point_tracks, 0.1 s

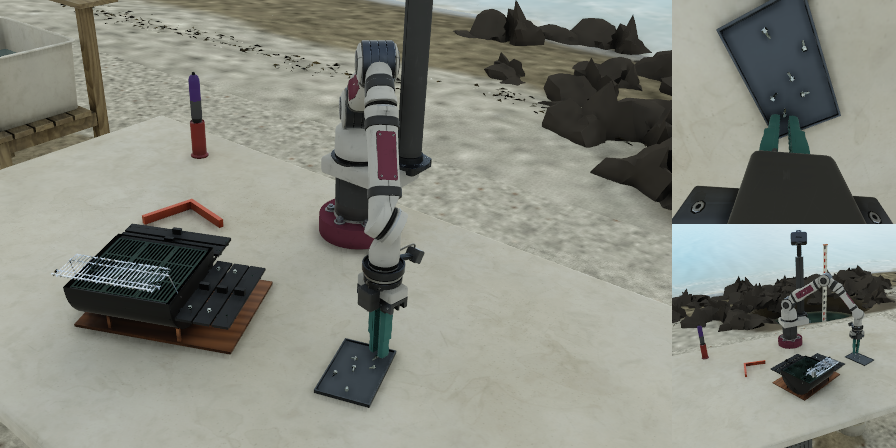R 73 211 1297, -2 87 49, -65 -38 66, 10. Camera 839, 1 -87 -49
0: (381.3, 287.9, 1.238)
1: (384.0, 350.3, 1.287)
2: (371.9, 341.7, 1.307)

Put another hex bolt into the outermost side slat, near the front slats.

0: (381.5, 291.8, 1.243)
1: (384.3, 353.9, 1.292)
2: (372.3, 345.3, 1.311)
